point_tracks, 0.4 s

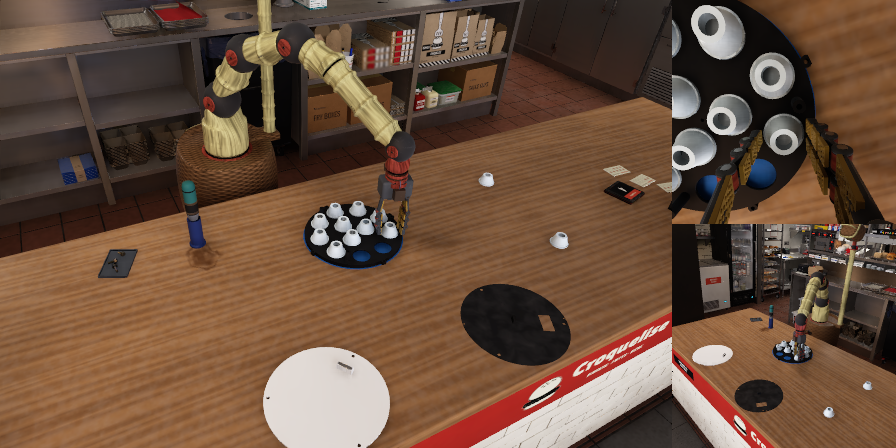R 165 8 1558, -3 79 62, 98 -11 19, 58. Base. Camera 988, 3 -79 -61
0: (393.1, 193.3, 1.485)
1: (376.9, 227.2, 1.551)
2: (401.2, 224.3, 1.566)
base: (0.000, 0.000, 0.000)

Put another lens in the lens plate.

0: (393.4, 191.5, 1.482)
1: (377.2, 225.5, 1.548)
2: (401.6, 222.7, 1.563)
